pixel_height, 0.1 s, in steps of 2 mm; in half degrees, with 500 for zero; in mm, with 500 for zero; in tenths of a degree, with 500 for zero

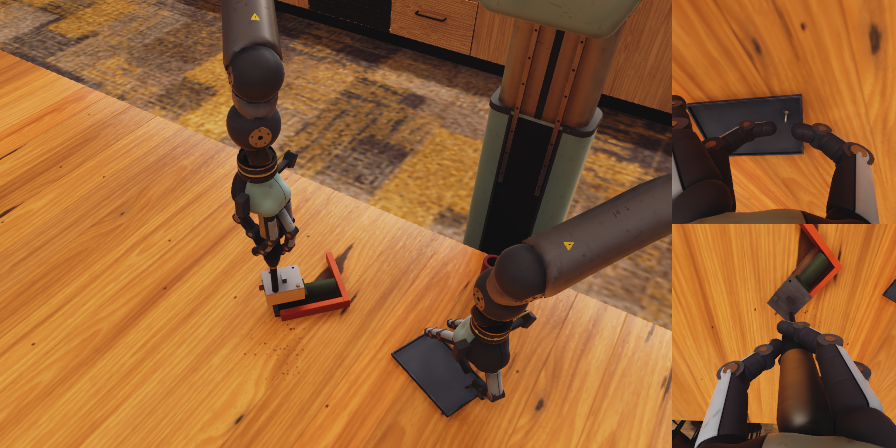R -119 727 732, -2 100 1, 89 2 -45, 25, tips 0 -9 144, 23 2 146, 0 34 146, -23 -1 145. L 228 893 571, -2 100 5, 41 5 -91, 15, tips 0 17 129, 23 -102 129, 0 -16 131, -23 -103 129. Base. Camera 1679, 0 69 73, 100 0 0

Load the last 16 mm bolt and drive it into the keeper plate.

R263240474500500500485t500518490i500499499m500473492r500500500 L470378393500500500499t500500500i500500500m500500500r500500500 B500500500
